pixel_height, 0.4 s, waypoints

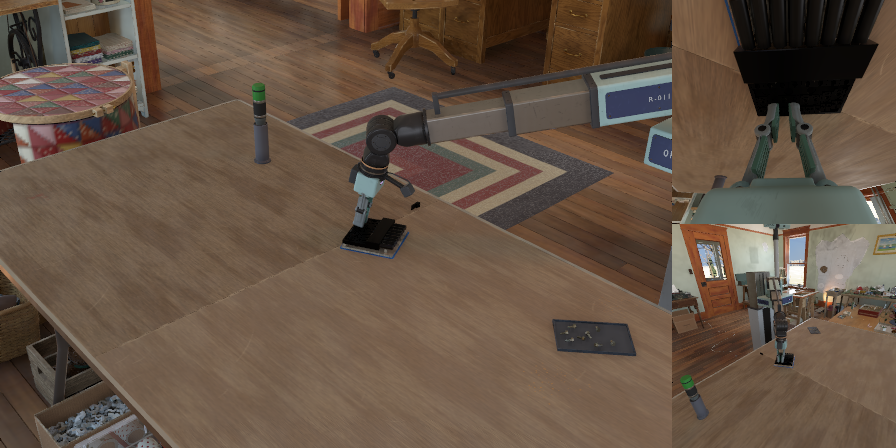R 52 999 1743, -19 98 8, -38 0 -93, 12. Base. Camera 1040, 0 50 86, 100 1 0

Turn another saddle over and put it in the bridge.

R360217041500500500515 B500500500
